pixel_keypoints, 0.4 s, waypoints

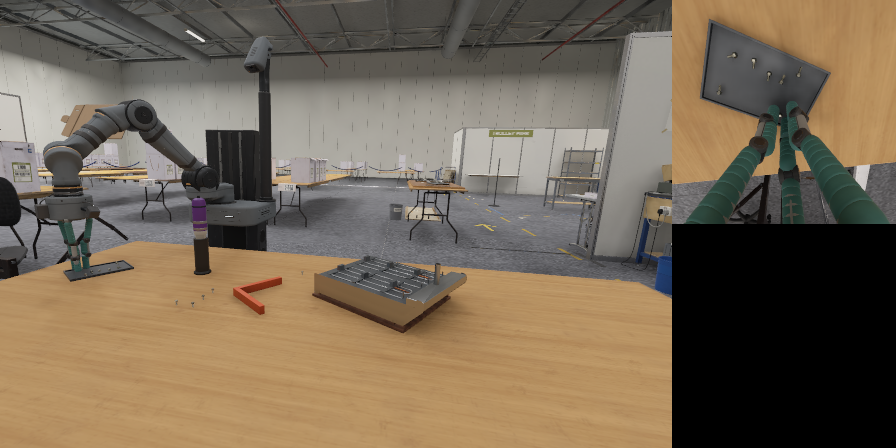R -727 118 905, -1 98 19, 38 18 -91, 14. Base. Camera 1086, 2 -98 -19

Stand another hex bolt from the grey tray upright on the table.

R238501501247560501243566501
